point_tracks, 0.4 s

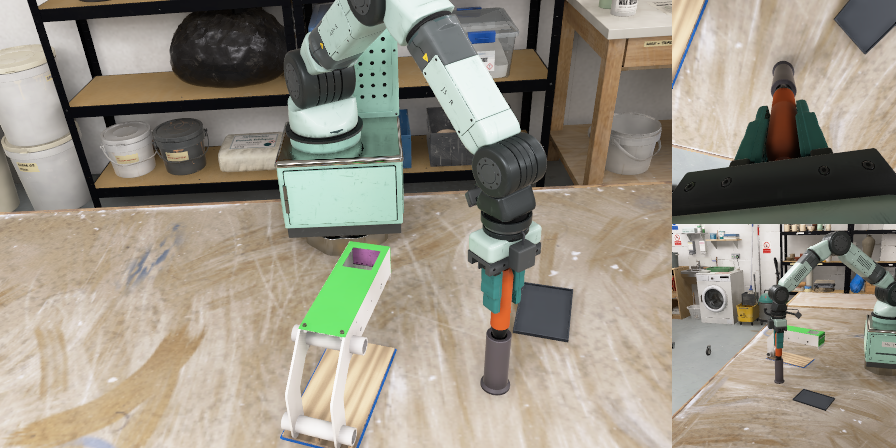R 250 111 972, 9 85 52, 87 -32 37, 29. Camera 1579, -8 -84 -54
0: (504.5, 229.4, 0.909)
1: (488.2, 302.6, 0.962)
2: (513.4, 290.7, 0.981)

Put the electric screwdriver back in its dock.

0: (503.8, 233.1, 0.913)
1: (495.0, 302.2, 0.971)
2: (505.4, 297.3, 0.979)
